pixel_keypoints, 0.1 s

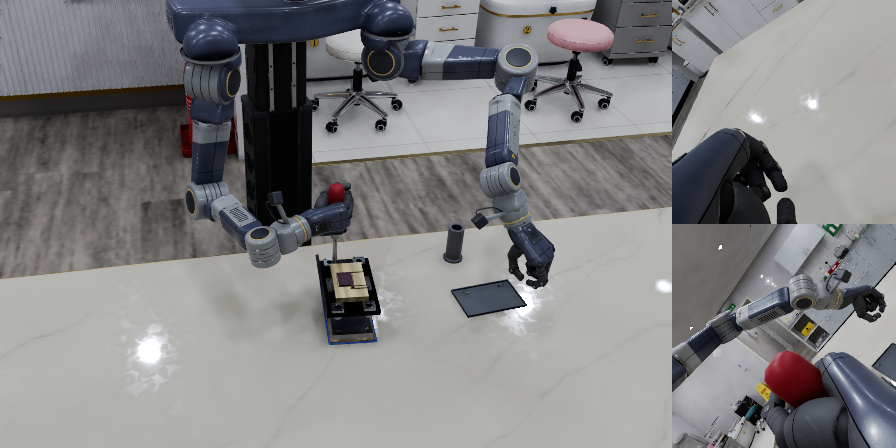R 17 -76 1696, 29 -60 74, 95 11 -29, 0, tips 35 62 103, 20 36 71, 5 36 68, -9 32 63, -22 31 60. L 411 128 1672, -1 78 62, -70 -45 55, 0, tips 18 -36 107, 19 -58 108, 6 -44 74, -10 -40 66, -22 -39 60. Base. Camera 1149, 2 -82 -57

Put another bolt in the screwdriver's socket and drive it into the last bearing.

R490501502502450501511451501t499502499i503510484m500509488r498511491l499510488 L685523511674584508679587512t500500499i499500499m500500500r500500500l501500499 B500500500
